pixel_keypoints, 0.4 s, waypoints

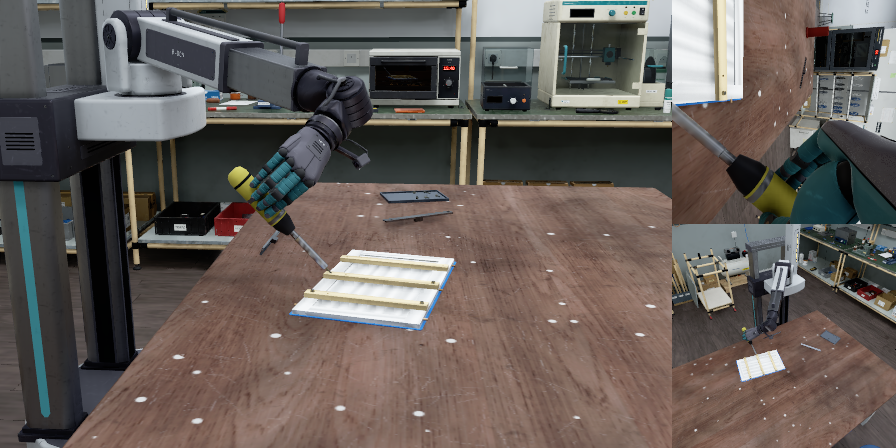R -106 -30 1168, -73 66 14, 7 29 -96, 28, tips 15 22 122, 21 66 123, 4 65 123, -13 65 120, -28 61 108. Base. Camera 1165, 0 -97 -26

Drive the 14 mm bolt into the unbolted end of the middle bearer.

R536406506465441490465448502t499525492i500486497m501492497r500497499l500501500 B500500500
